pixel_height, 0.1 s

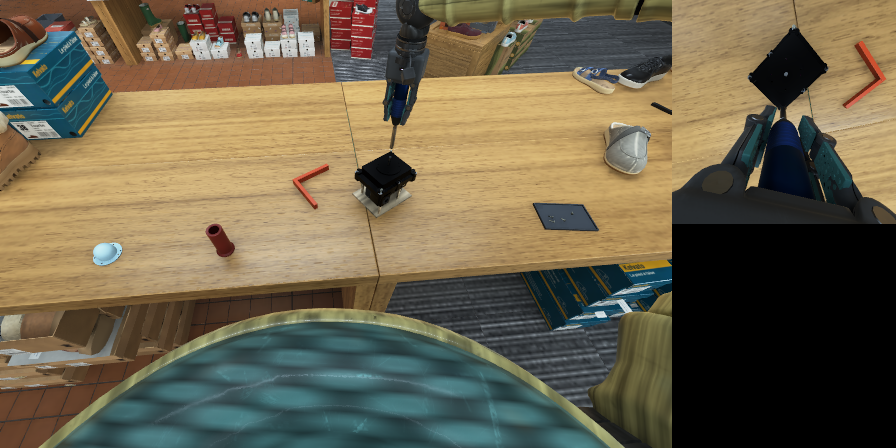R 159 412 659, 0 100 -1, -91 0 41, 32. Base. Camera 653, 0 81 59, 100 0 0

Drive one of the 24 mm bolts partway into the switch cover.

R397111241501500501468 B500500500
